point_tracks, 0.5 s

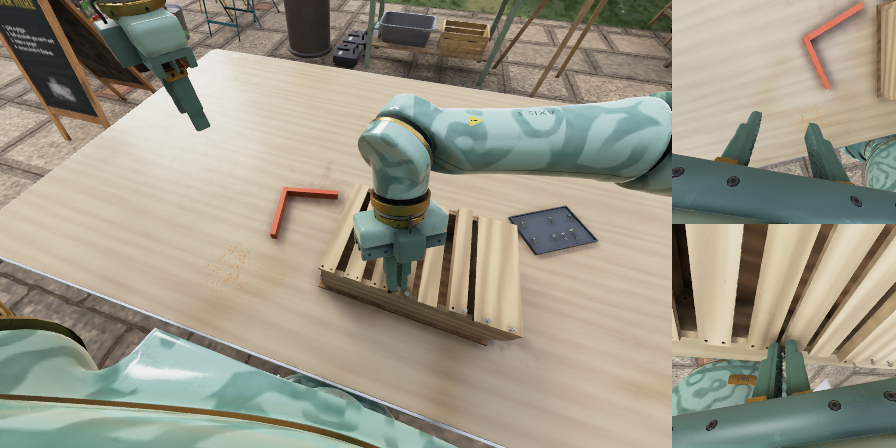R 93 86 375, 11 82 56, 98 -18 8, 6. L -215 -167 362, 0 55 83, 67 62 -41, 49. Base. Head 18 57. Camera 458, 0 -55 -84
0: (398.0, 212.7, 0.308)
1: (387.2, 280.6, 0.374)
2: (403.5, 277.1, 0.376)
10: (134.6, 6.5, 0.262)
11: (200.3, 121.3, 0.348)
12: (180.6, 101.2, 0.377)
base: (0.000, 0.000, 0.000)
head: (0.313, 0.993)

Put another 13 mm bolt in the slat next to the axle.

0: (398.0, 212.5, 0.308)
1: (388.2, 280.1, 0.374)
2: (402.7, 277.1, 0.376)
10: (134.8, 6.5, 0.262)
11: (200.4, 121.3, 0.348)
12: (180.7, 101.2, 0.377)
